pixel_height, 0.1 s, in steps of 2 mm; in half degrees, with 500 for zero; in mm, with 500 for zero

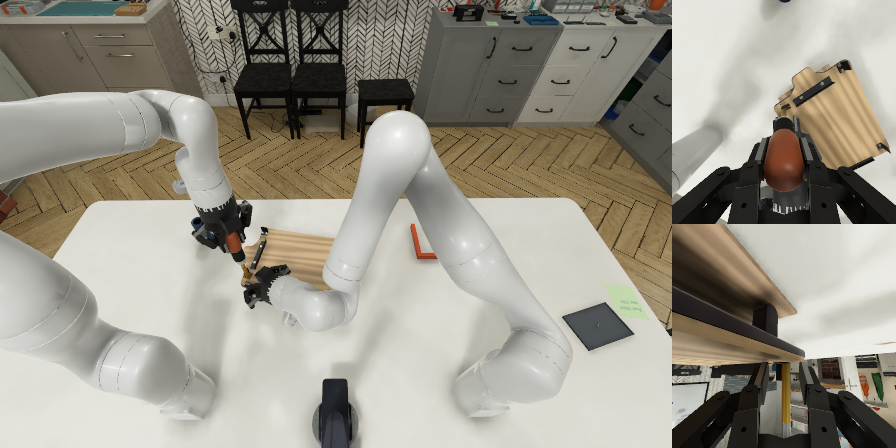R -208 714 391, -62 59 51, -64 0 -77, 34. L -238 562 414, -1 100 0, 71 1 71, 34. Camera 1581, 0 77 63, 100 0 0

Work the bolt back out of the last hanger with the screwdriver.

R256280433500500500500 L231239509500500500466
